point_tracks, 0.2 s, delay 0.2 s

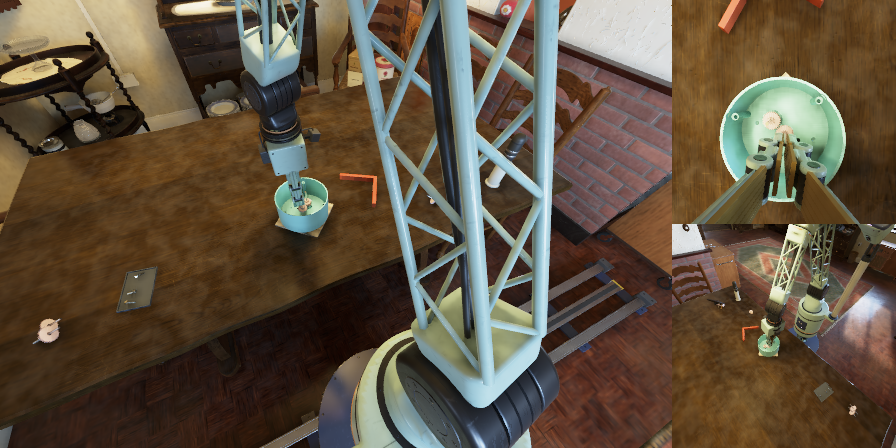R -113 -76 798, 3 55 83, 28 80 -54, 3. Base. Camera 670, 0 -61 -79
0: (289.9, 168.2, 0.698)
1: (296.1, 194.6, 0.804)
2: (297.7, 200.4, 0.792)
base: (0.000, 0.000, 0.000)

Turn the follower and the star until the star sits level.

0: (291.4, 165.5, 0.702)
1: (296.5, 194.0, 0.805)
2: (297.4, 199.0, 0.793)
